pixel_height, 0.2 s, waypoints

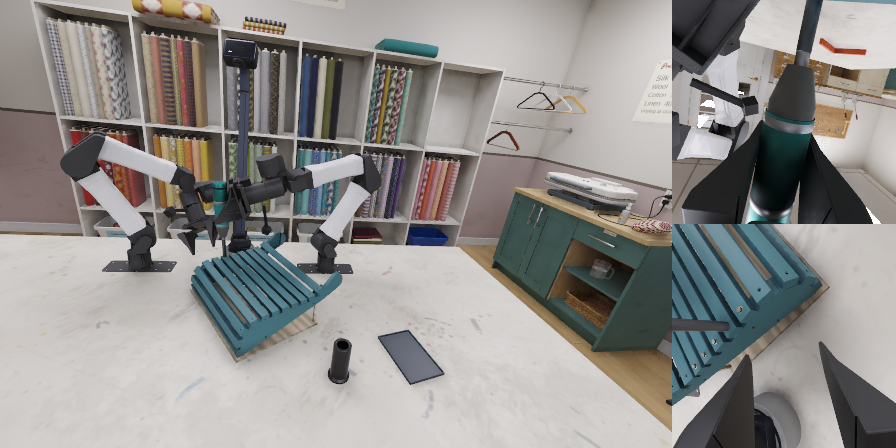R -363 455 830, 46 78 -42, -89 42 -20, 62. L -295 339 798, -91 28 -31, 33 1 -95, 37. Camera 556, 4 37 93, 99 -11 0

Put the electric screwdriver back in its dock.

R202247101500500500499 L219217217500500500490
